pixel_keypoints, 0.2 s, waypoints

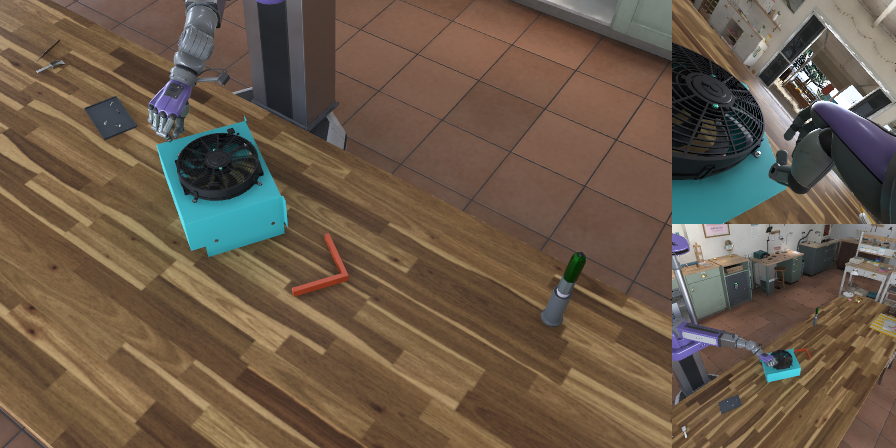R -385 -195 1669, -21 84 51, -28 45 -85, 4, tips 17 31 104, 18 64 105, 7 37 86, -9 31 79, -18 32 70. Base. Camera 1344, 0 -63 -77

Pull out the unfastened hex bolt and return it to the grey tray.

R335310495338375501334379505t500500500i500500500m500500500r500500499l500499501
